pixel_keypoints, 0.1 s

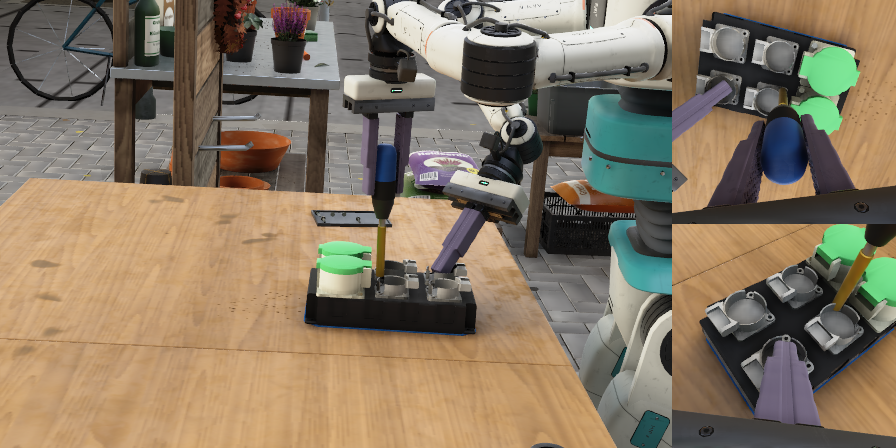R 165 69 1747, -53 79 -30, -72 -23 66, 0. L 71 -59 1696, -5 94 34, -93 7 -35, 36. Base. Camera 1363, 6 -96 -27

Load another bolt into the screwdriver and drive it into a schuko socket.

R640487503610581504600577504 L552319499532436500559434498 B500500500
